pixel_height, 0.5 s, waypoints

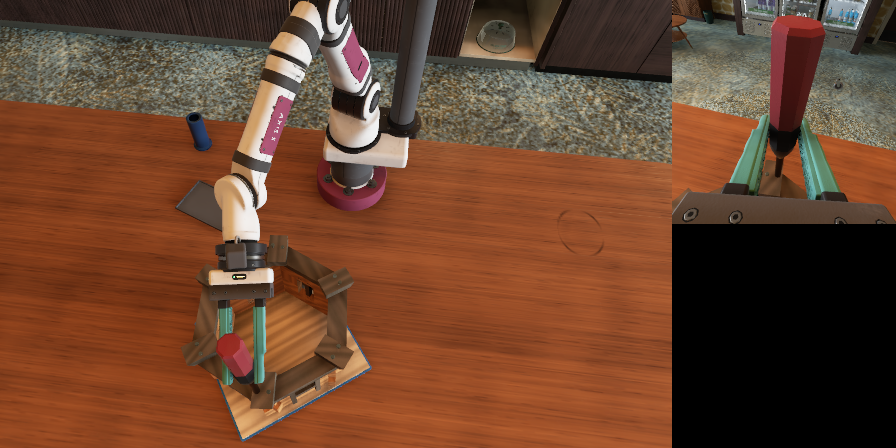R -120 629 160, 4 42 -91, -100 0 -5, 30. Camera 936, 0 85 53, 100 0 0

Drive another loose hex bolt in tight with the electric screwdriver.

R243374303501500499471
